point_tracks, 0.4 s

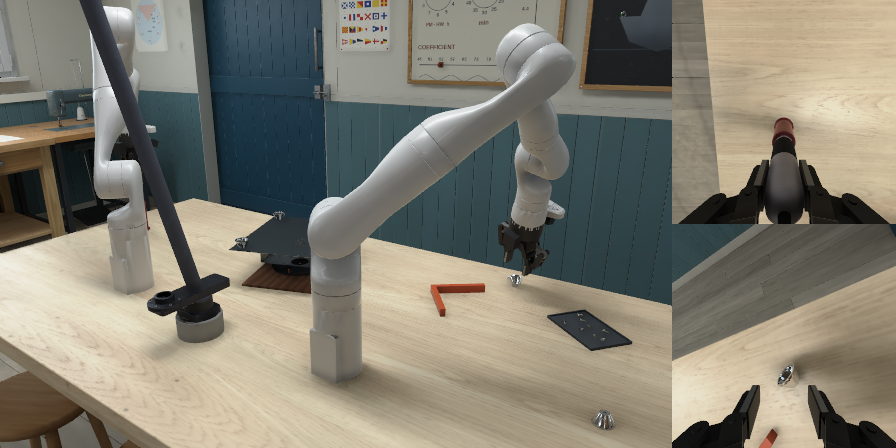R 443 91 1367, 6 73 68, 56 54 -63, 50. L -661 -157 1852, 2 95 31, 79 17 -58, 31. Camera 599, -2 -95 -31
0: (525.2, 224.3, 1.286)
1: (506.1, 252.1, 1.389)
2: (528.2, 268.8, 1.345)
10: (129.8, 139.1, 1.815)
11: (139.3, 176.3, 1.837)
12: (130.2, 174.4, 1.867)

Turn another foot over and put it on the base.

0: (521.2, 214.2, 1.327)
1: (501.1, 254.8, 1.397)
2: (530.4, 260.5, 1.368)
10: (129.8, 139.1, 1.815)
11: (138.4, 176.2, 1.840)
12: (131.1, 174.6, 1.864)
